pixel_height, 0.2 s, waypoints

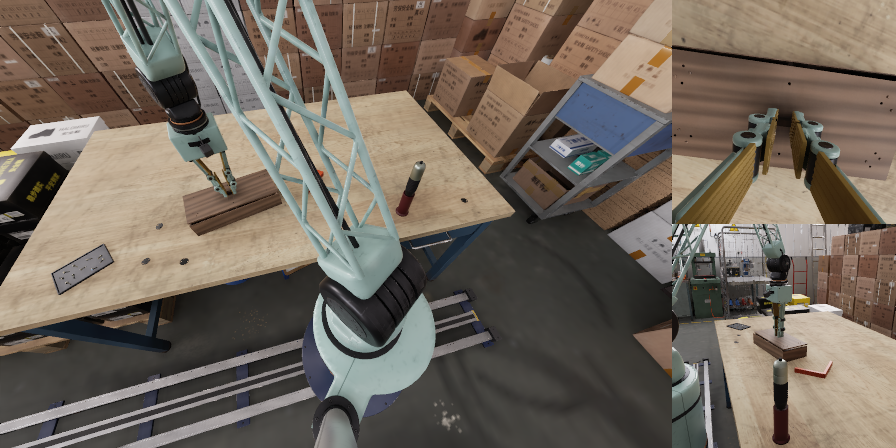R -380 574 550, 0 100 0, -88 0 -47, 17. Base. Camera 668, 0 82 57, 100 0 0

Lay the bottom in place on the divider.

R227188089501500500492 B500500500
